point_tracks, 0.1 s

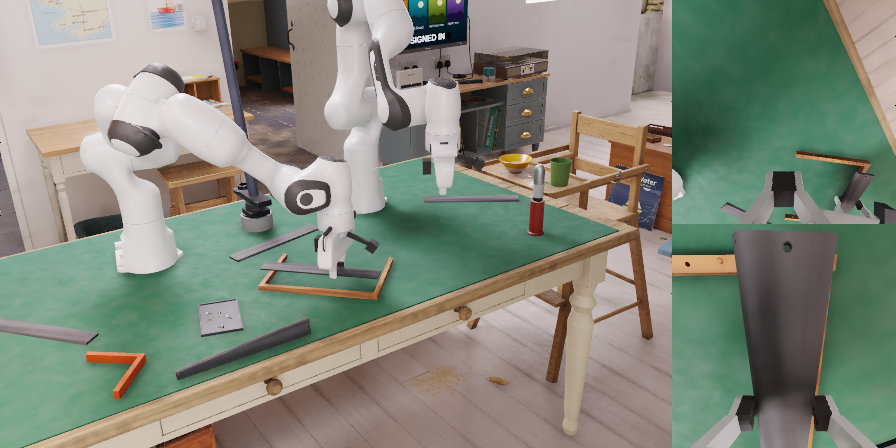R 3 111 1676, 4 95 32, -28 32 -90, 46. L 282 -94 1762, 6 92 38, -9 38 -92, 0. Camera 797, -5 -92 -38
0: (334.5, 222.0, 1.637)
1: (339.9, 262.3, 1.706)
2: (332.5, 272.2, 1.646)
10: (441.9, 143.6, 1.717)
11: (441.8, 188.8, 1.753)
12: (441.4, 186.3, 1.771)

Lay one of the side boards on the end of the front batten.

0: (334.9, 226.6, 1.641)
1: (340.0, 266.9, 1.708)
2: (333.3, 276.4, 1.651)
10: (441.8, 143.6, 1.716)
11: (441.8, 189.1, 1.751)
12: (441.3, 186.1, 1.773)
